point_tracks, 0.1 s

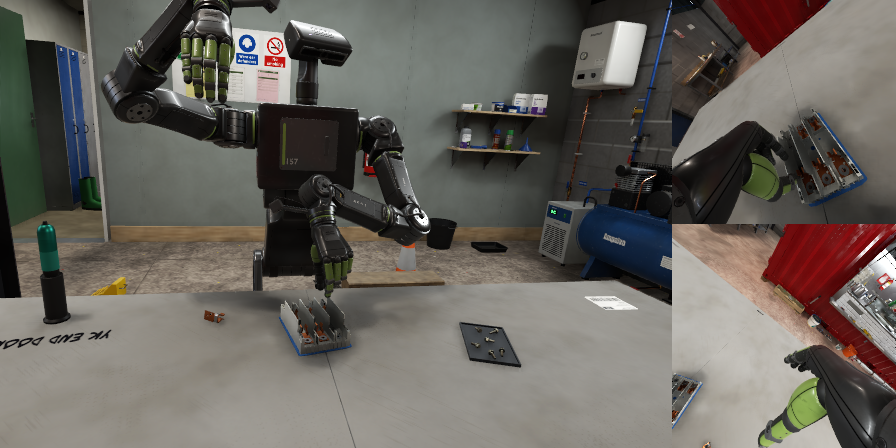R -192 -214 664, -6 96 26, 22 26 -94, 96, tips 15 -12 123, 21 106 124, 4 106 125, -13 107 122, -28 104 102. L -26 141 879, -6 96 26, -43 -26 87, 11, tips 15 -28 125, 15 -65 126, 6 -44 74, -10 -40 65, -22 -39 59. Base. Camera 441, 6 -97 -25
0: (218.1, 14.5, 0.633)
1: (221.2, 95.3, 0.718)
2: (217.2, 92.5, 0.609)
3: (0.015, -0.012, 0.123)
4: (0.021, 0.106, 0.124)
5: (0.004, 0.106, 0.125)
6: (-0.013, 0.107, 0.122)
7: (-0.028, 0.104, 0.102)
10: (326.1, 235.0, 0.848)
11: (320.5, 284.4, 0.892)
12: (326.2, 290.1, 0.865)
13: (0.015, -0.028, 0.125)
14: (0.015, -0.065, 0.126)
15: (0.006, -0.044, 0.074)
16: (-0.010, -0.040, 0.065)
17: (-0.022, -0.039, 0.059)
base: (0.000, 0.000, 0.000)

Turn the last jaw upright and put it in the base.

0: (218.2, 14.5, 0.633)
1: (221.3, 95.3, 0.718)
2: (217.3, 92.4, 0.609)
10: (326.5, 234.9, 0.849)
11: (320.5, 284.5, 0.892)
12: (326.3, 290.1, 0.865)
14: (0.015, -0.066, 0.125)
16: (-0.010, -0.040, 0.066)
17: (-0.021, -0.039, 0.059)
